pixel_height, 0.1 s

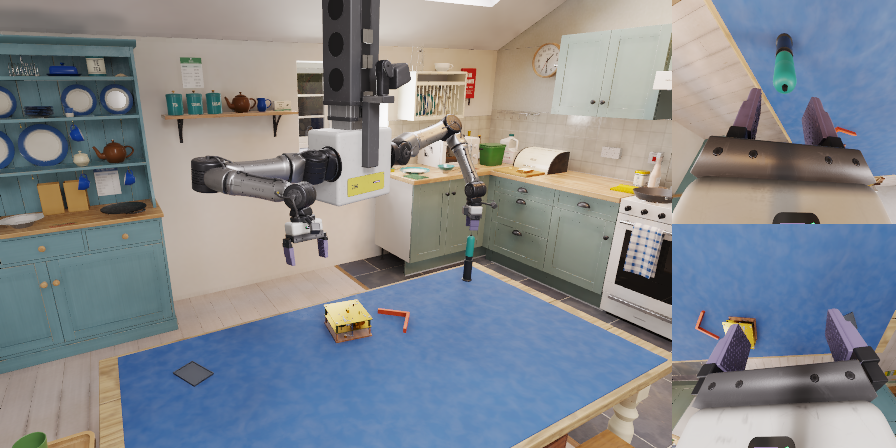R -85 459 1114, 9 98 -15, -84 0 -54, 94. L 634 634 1902, 0 100 0, -2 0 -100, 52. Base. Camera 912, 0 31 95, 100 1 0

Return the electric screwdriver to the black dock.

done
